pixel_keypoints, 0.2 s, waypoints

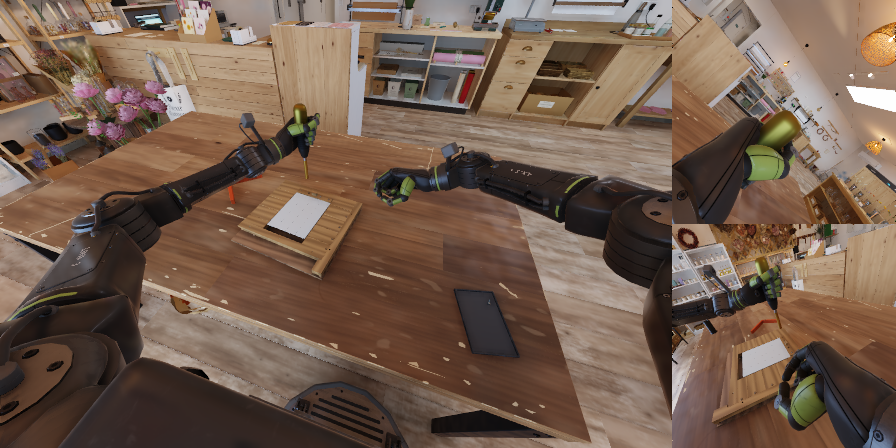R 111 -61 594, -70 68 24, -45 -67 58, 0, tips 18 39 104, 19 56 106, 6 43 68, -10 40 60, -21 40 55. L -33 -270 627, 99 -10 1, 9 82 -57, 0, tips 36 -63 102, 20 -35 72, 5 -33 71, -9 -29 67, -21 -28 66. Base. Head 17 47. Camera 544, 0 -68 -73

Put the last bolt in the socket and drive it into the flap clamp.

R593431491560485489555477487t500502500i500499500m500500498r500501497l500500499 L444358498487357496487349503t498497499i502492483m500489483r499486487l499489481 B500500500 E500500
